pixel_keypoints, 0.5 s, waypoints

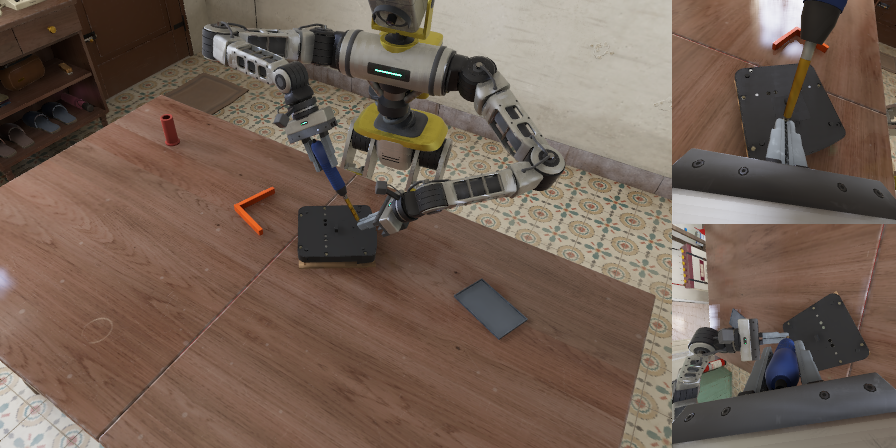R -24 -141 1183, 37 89 26, -86 22 47, 30. L 70 0 1267, -68 27 69, 40 -64 65, 2. Base. Camera 1748, 1 -71 -70

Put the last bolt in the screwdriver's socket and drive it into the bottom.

R470336499493407505485410493 L561471495525489493523494497 B499500500
